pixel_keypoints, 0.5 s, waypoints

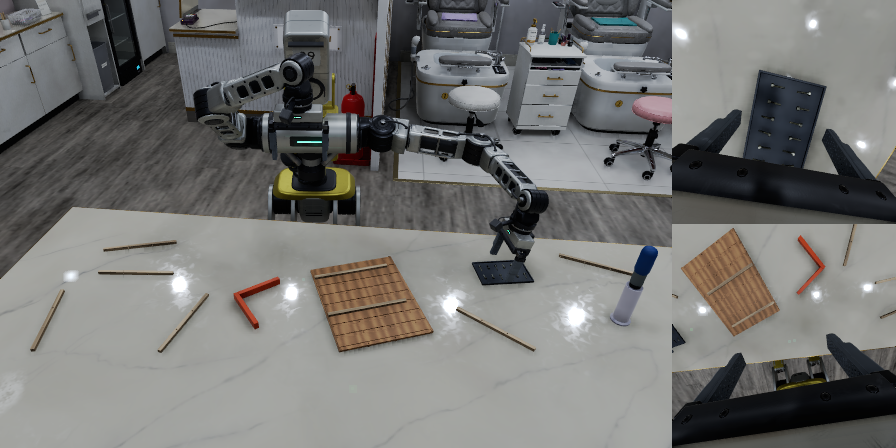R -88 -169 1246, -1 82 57, -100 -2 1, 110. L 468 111 1442, -21 82 53, -9 -56 82, 110. Base. Camera 940, 0 -82 -57

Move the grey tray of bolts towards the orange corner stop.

L680515506655544506670587507
